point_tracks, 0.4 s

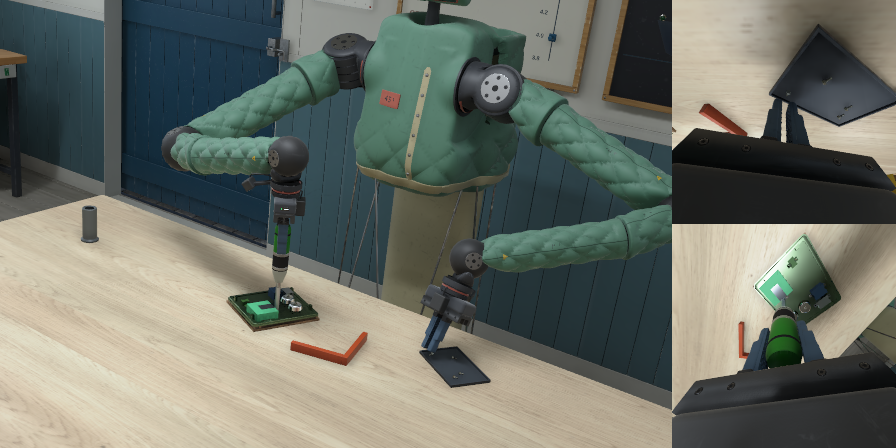R -122 47 1873, -9 93 36, -5 -36 93, 36. L 207 265 1828, -41 91 5, 64 33 -70, 8. Base. Camera 898, 9 -93 -35
0: (284.7, 193.6, 1.830)
1: (280.6, 248.6, 1.847)
2: (281.0, 239.0, 1.899)
10: (451.9, 294.2, 1.822)
11: (433.7, 346.5, 1.818)
12: (424.6, 341.0, 1.838)
base: (0.000, 0.000, 0.000)

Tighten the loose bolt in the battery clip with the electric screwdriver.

0: (284.1, 193.1, 1.831)
1: (274.3, 246.2, 1.855)
2: (286.3, 240.6, 1.892)
10: (451.8, 294.2, 1.822)
11: (433.8, 346.5, 1.818)
12: (424.4, 340.8, 1.838)
